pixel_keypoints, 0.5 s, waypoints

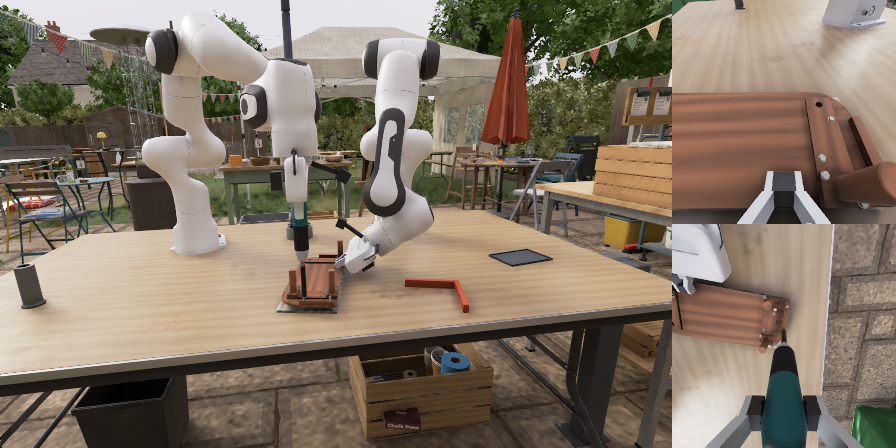R -75 -28 719, 4 97 25, 8 25 -97, 31. L 10 107 973, -83 51 22, 10 -25 96, 0. Camera 380, -3 -97 -25

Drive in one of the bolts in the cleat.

R458389503462474496461481509 L539526504503556507502562499
